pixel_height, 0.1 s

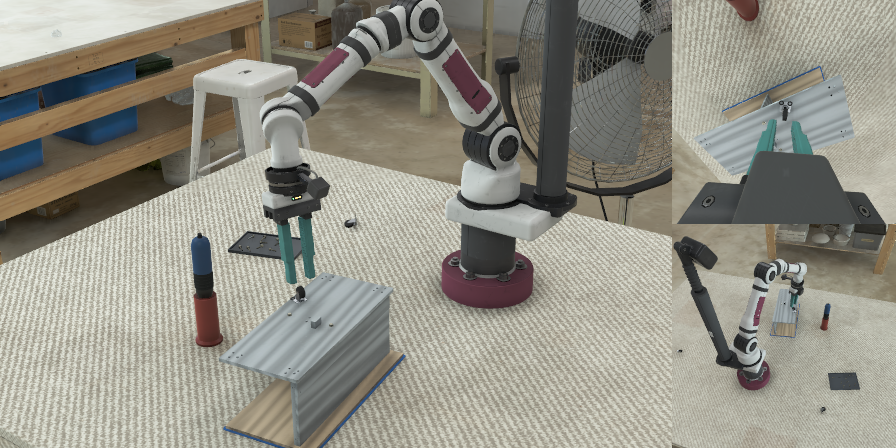R -79 710 1402, 7 99 -12, 86 0 51, 22. Camera 887, -1 41 91, 100 3 0

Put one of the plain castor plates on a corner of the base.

R300272177497501498500
